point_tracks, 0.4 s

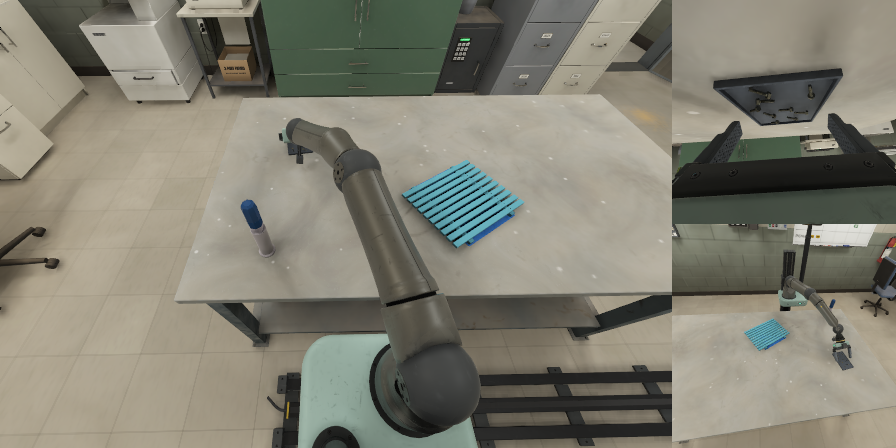R -147 -343 1027, -13 -25 96, -99 14 -10, 110. Base. Camera 673, 0 -57 -82
0: (297.5, 133.2, 0.912)
1: (314.1, 134.0, 1.034)
2: (281.0, 137.4, 1.021)
base: (0.000, 0.000, 0.000)

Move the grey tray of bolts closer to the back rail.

0: (298.0, 136.2, 0.922)
1: (314.4, 136.7, 1.044)
2: (281.6, 140.0, 1.031)
